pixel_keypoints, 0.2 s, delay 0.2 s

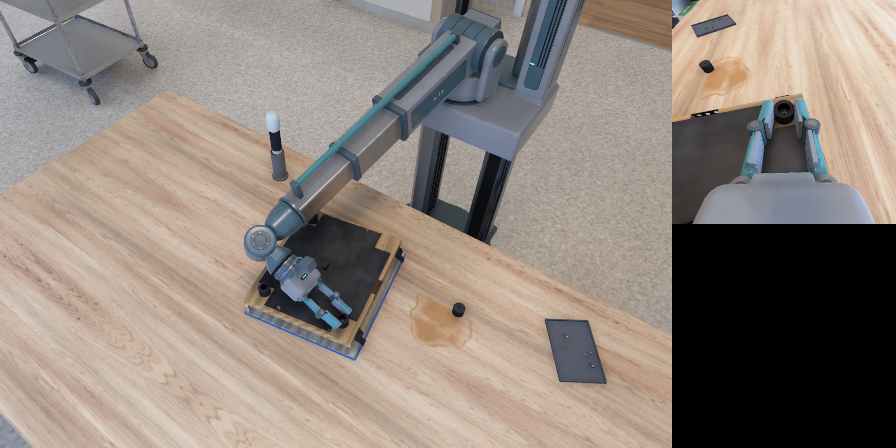R 6 195 1083, 74 67 -3, -59 62 -52, 26. Base. Camera 1032, -2 -65 -76

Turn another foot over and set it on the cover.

R460579503504630497499640509 B500500500
